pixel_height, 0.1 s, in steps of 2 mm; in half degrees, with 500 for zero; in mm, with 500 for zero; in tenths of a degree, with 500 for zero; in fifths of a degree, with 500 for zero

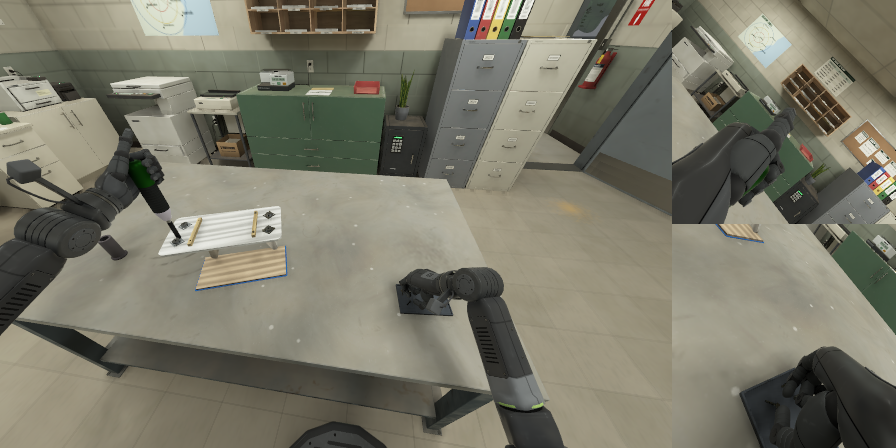R 218 597 352, -3 100 -1, -54 -1 84, 2, tips 17 34 106, 18 60 107, 7 44 74, -10 40 66, -21 39 60. L -378 214 476, 76 -5 65, 64 13 -75, 0, tips 65 -95 80, 22 -41 77, 5 -39 77, -11 -36 75, -29 -44 76. Base. Head 7 38. Camera 1377, 0 65 76, 100 1 0

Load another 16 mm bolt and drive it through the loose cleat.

R408301383500500500501t500500500i500500500m500500500r500500500l500500500 L165157582500500498501t499500500i500499496m500499494r500499496l500501498 B500500500
